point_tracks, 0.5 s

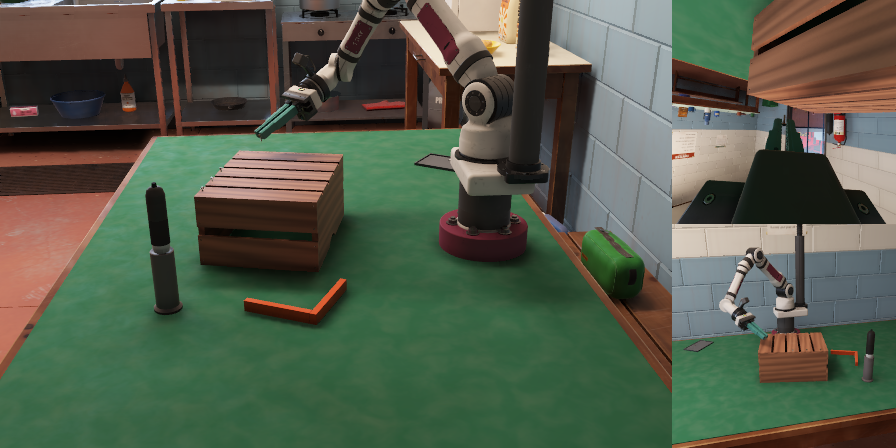R -153 -193 1580, -68 64 -37, 64 26 -72, 6. Camera 1376, -2 -92 -39
0: (301.7, 98.4, 1.625)
1: (258.6, 130.1, 1.590)
2: (265.7, 132.3, 1.571)

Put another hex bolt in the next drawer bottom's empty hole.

0: (265.1, 118.7, 1.621)
1: (227.5, 146.3, 1.550)
2: (235.0, 147.5, 1.540)
